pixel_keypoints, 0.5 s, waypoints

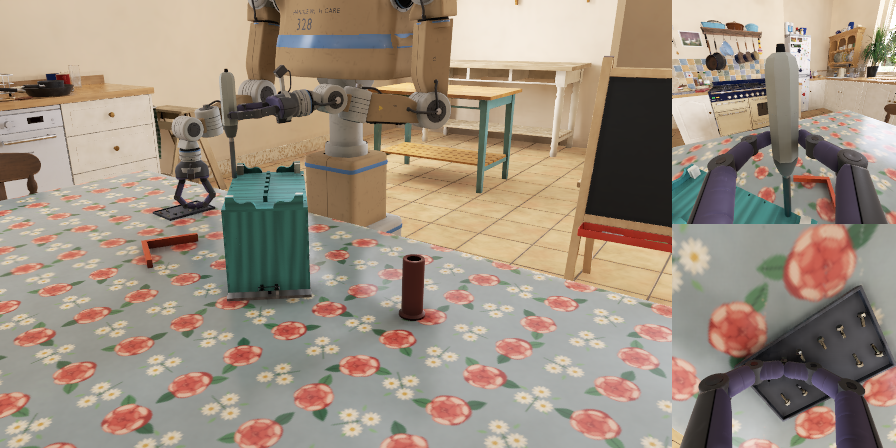R -405 -42 1609, 2 94 33, -99 7 -15, 0, tips 0 -8 129, 0 7 129. L -223 -235 1185, -88 23 -42, -47 -29 83, 23, tips 0 21 145, 0 -19 146. Base. Camera 494, -1 -94 -33

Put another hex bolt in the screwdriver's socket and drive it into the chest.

R356413498365473499355473498t500495501i500505501 L447326501395337497398340507t500472487i500537480 B500500500
